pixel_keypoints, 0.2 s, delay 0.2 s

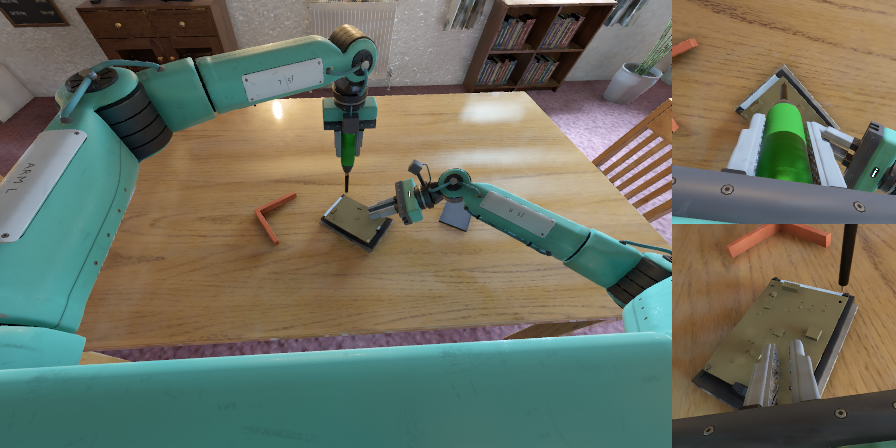R 102 -33 697, -86 27 43, 3 -81 58, 11. L 29 -177 621, 1 58 81, 100 -5 2, 35. Base. Head -3 54. Camera 594, 0 -58 -81

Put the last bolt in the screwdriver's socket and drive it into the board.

R580460500 L513324512515393510508393511
